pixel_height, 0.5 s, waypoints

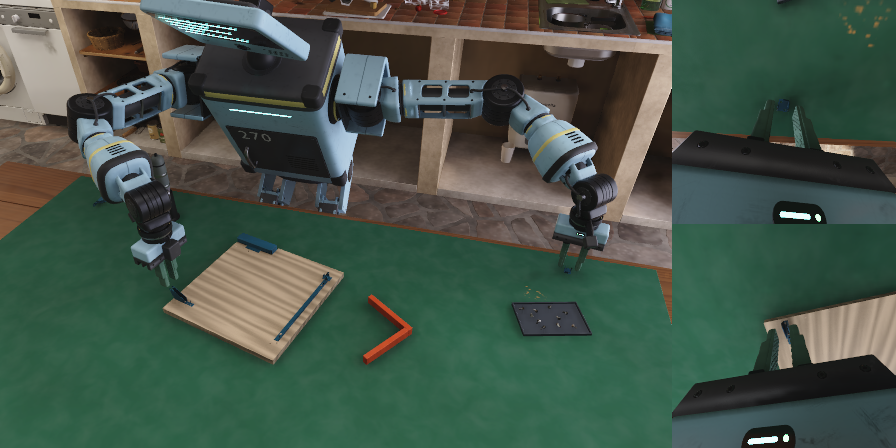R -388 811 875, 0 100 -1, 49 1 87, 17. L 560 860 966, 0 100 0, -90 0 44, 27. Base. Camera 889, -1 60 80, 100 1 0

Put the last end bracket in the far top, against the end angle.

R168276078501500500500 L568265020501501501500 B500500500
